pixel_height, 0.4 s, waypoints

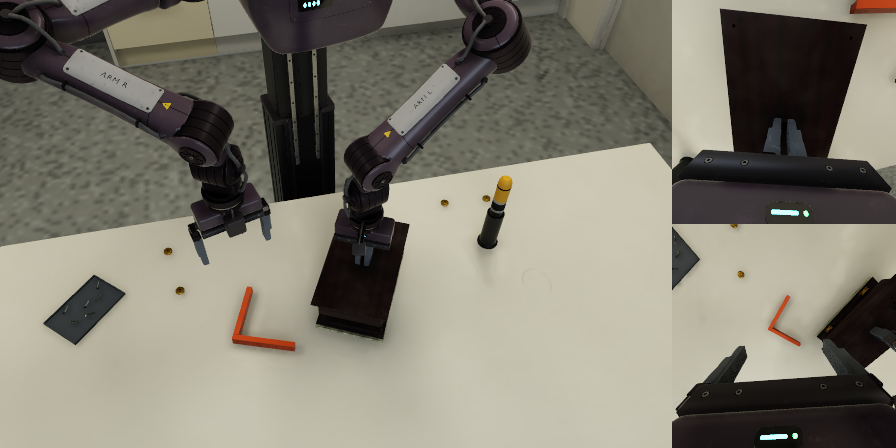R -189 844 654, 0 100 0, 89 -1 46, 110. L 50 984 726, 0 100 0, -97 0 25, 8. Base. Camera 1100, -1 77 64, 100 1 0

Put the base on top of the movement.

R235244256 L362258111500500500492 B500500500
